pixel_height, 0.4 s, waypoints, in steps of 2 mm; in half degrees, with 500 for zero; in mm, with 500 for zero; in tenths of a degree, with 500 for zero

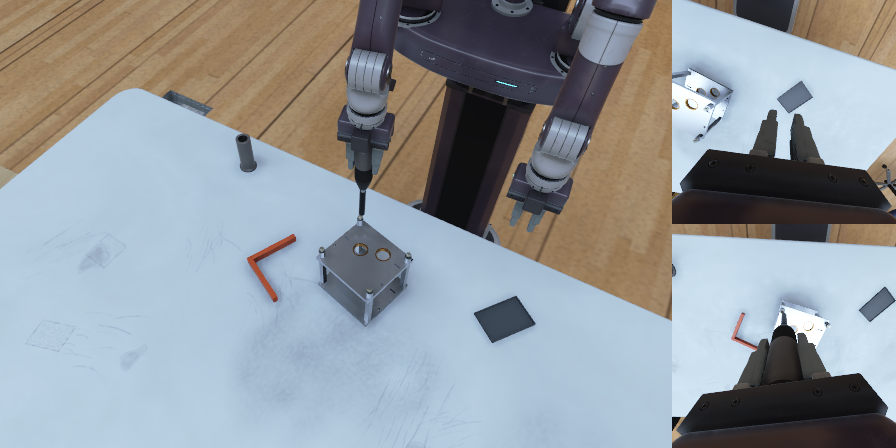R 52 767 692, 1 100 1, 96 -1 -29, 38. L 354 813 587, 0 100 0, 90 0 -43, 22. Base. Camera 1863, 0 81 58, 100 0 0

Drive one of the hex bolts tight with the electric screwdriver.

R362164542500500500462 L523219525 B500500500
